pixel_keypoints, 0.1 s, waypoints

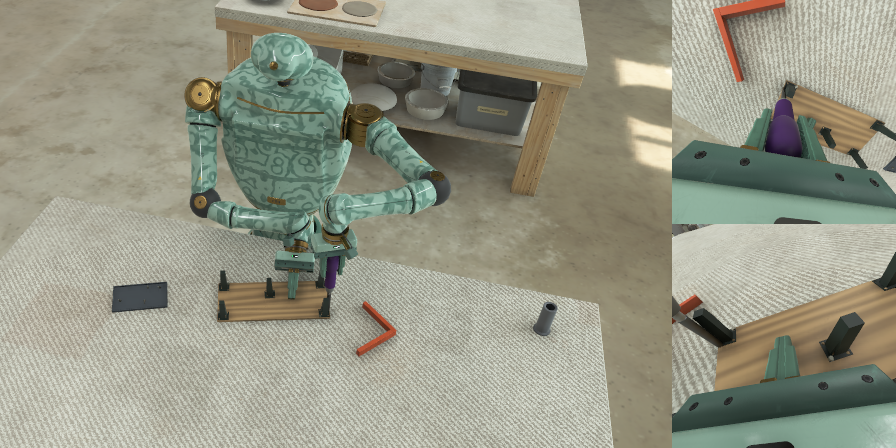R -125 200 1949, -7 95 -32, -100 -8 -2, 0. L -12 124 1835, -7 77 64, -96 12 -25, 35. Base. Camera 1441, 7 -76 -65

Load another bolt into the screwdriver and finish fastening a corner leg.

R459545501459606501452605501 L498515498487567498503564497 B500499500
